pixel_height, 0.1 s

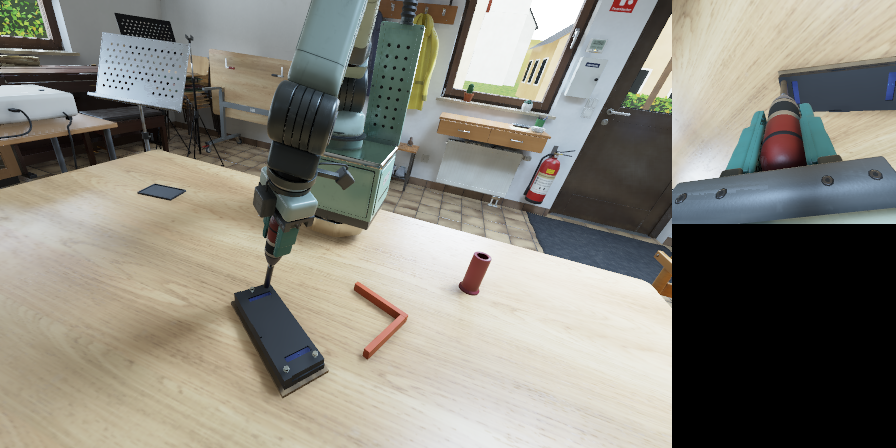R -66 289 443, -16 96 24, 56 29 -78, 35. Camera 458, 6 49 87, 99 -12 0

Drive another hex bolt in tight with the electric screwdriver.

R282248162513499511490
